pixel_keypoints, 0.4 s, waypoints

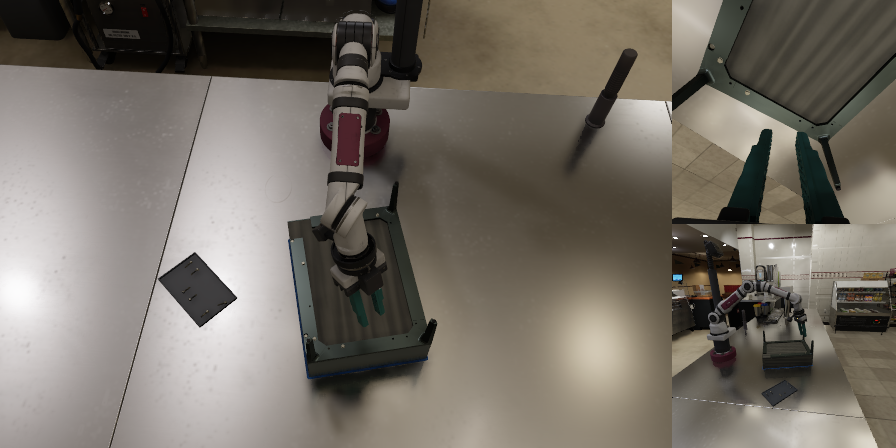R 60 154 1013, 20 70 69, 80 -52 30, 25. Camera 1108, 0 -54 -84

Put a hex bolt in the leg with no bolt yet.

R462564547459633549478627539
